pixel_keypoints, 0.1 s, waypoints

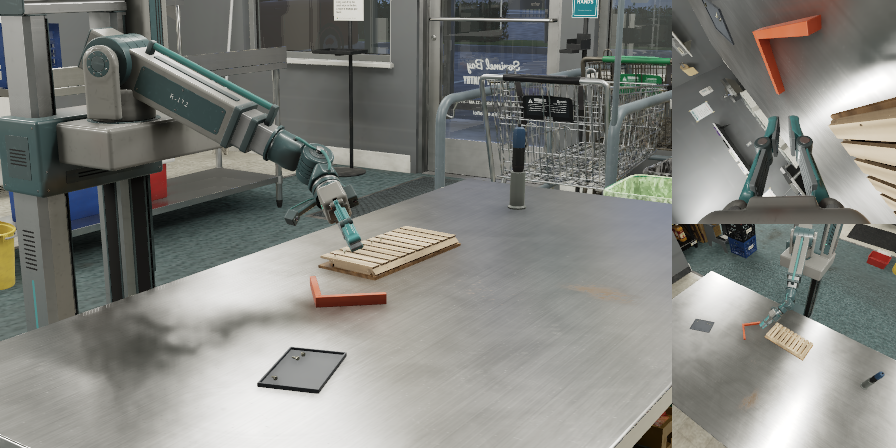R 35 32 1855, 35 69 -63, 18 61 77, 11. Base. Camera 578, -1 -97 -25

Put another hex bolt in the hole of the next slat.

R488466467504532470513539471 B500501500
